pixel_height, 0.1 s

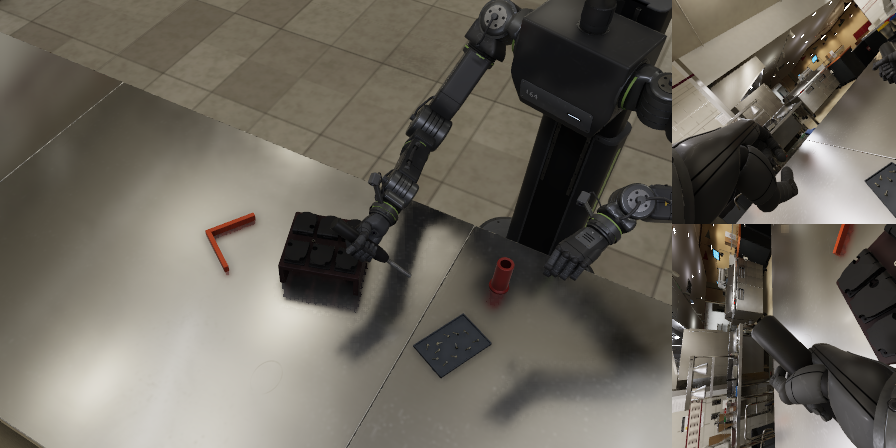R 44 1099 843, -6 -26 -97, -76 64 -13, 0, tips 29 54 87, 16 30 60, 5 28 59, -7 25 57, -18 24 56. L 402 1040 748, -40 87 -29, 69 50 52, 2, tips 14 -29 91, 15 -50 92, 5 -36 62, -8 -34 56, -17 -33 50. Base. Camera 1326, 0 76 65, 100 0 0

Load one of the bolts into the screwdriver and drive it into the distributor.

R358255225501500500500t498510493i501507485m500508486r499511484l499510481 L549275286500500500501t500501500i500500500m500500500r500500500l500500500 B500500500
